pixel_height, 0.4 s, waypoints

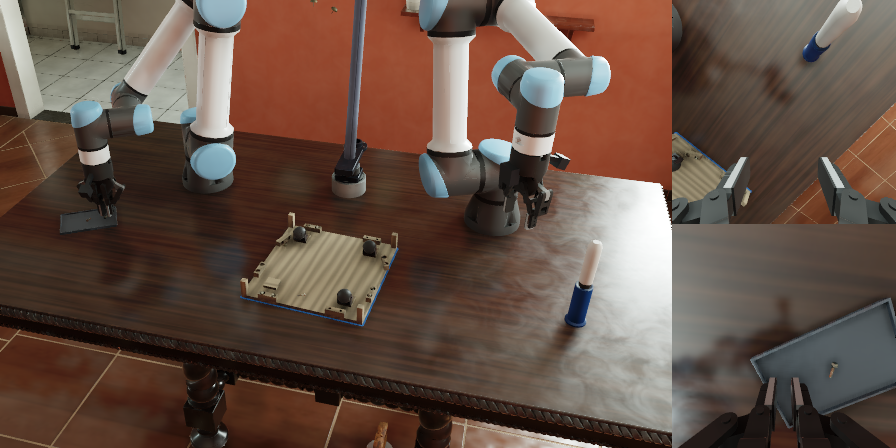R -619 1029 1597, 0 100 0, -99 0 14, 13. L 380 779 1198, 0 100 1, 43 1 -90, 63. Camera 1075, 0 56 83, 100 -1 0

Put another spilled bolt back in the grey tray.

R114206056500467500500 L519211296
